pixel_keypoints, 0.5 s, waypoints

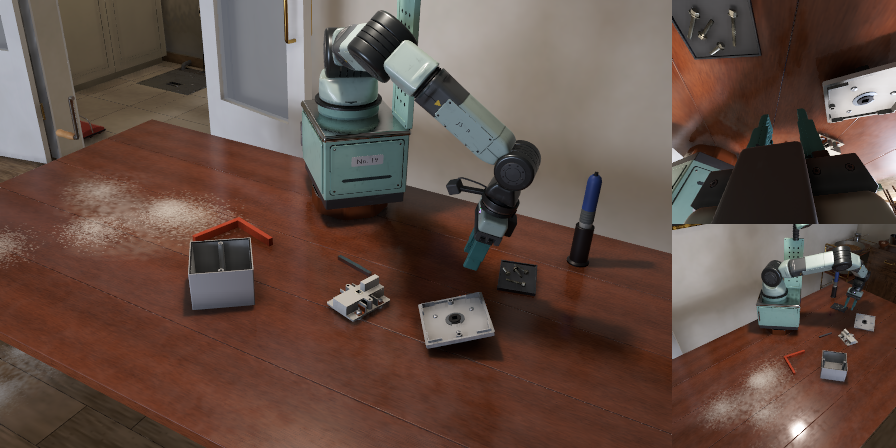R 271 63 1366, -24 75 61, -18 59 -79, 38. Camera 820, 1 -87 -49

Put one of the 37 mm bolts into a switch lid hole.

R721494530694543530683561534
